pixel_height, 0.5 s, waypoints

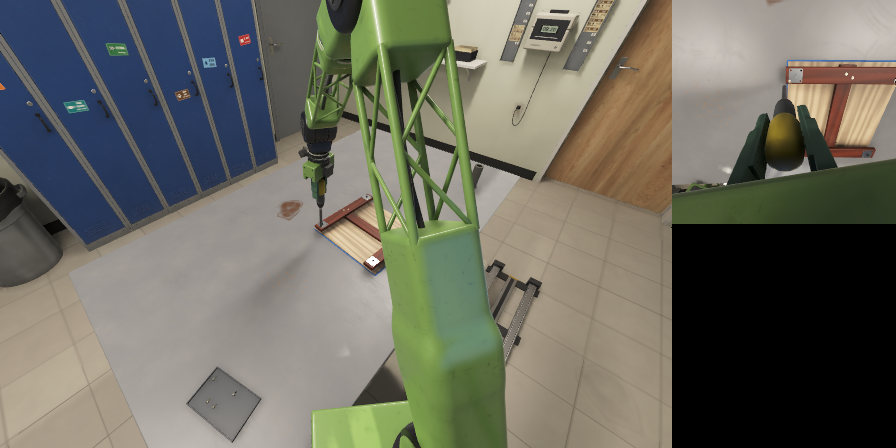R -57 549 758, -3 100 1, 53 1 85, 34. Base. Head -5 42. Camera 748, 0 67 74, 100 0 0

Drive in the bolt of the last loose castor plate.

R319194200500500500488 E501500
